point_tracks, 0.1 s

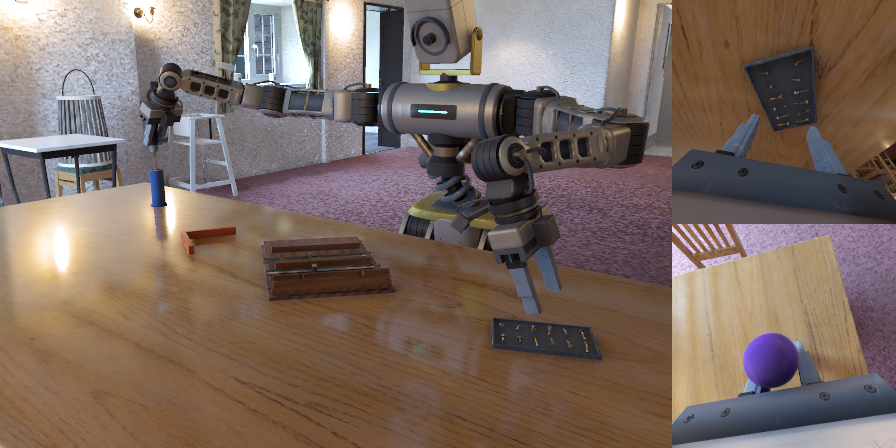R -533 -243 1672, -40 76 51, 60 -20 77, 29. L 300 102 832, 34 93 15, 63 -35 69, 66. Base. Camera 1151, 0 -97 -26
0: (162.3, 103.9, 1.611)
1: (145.0, 140.4, 1.653)
2: (159.4, 138.8, 1.691)
10: (517.3, 216.4, 0.815)
11: (552.8, 280.8, 0.862)
12: (530.0, 306.4, 0.803)
base: (0.000, 0.000, 0.000)

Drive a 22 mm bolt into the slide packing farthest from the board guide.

0: (161.4, 90.5, 1.602)
1: (148.3, 127.0, 1.656)
2: (154.2, 126.5, 1.671)
10: (527.5, 216.0, 0.804)
11: (554.0, 289.7, 0.836)
12: (532.8, 301.4, 0.815)
